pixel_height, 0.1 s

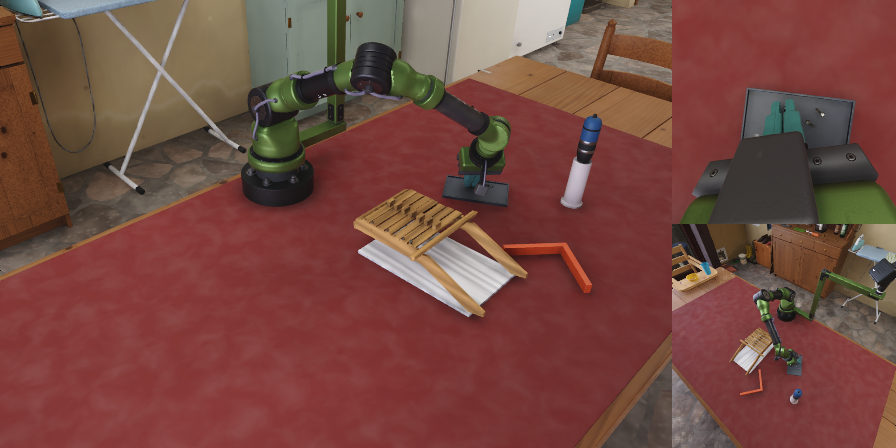R 326 750 1241, -1 83 55, 100 -1 3, 6. Camera 771, 0 58 82, 100 -1 0

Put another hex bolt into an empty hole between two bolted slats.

R470175031498505501494
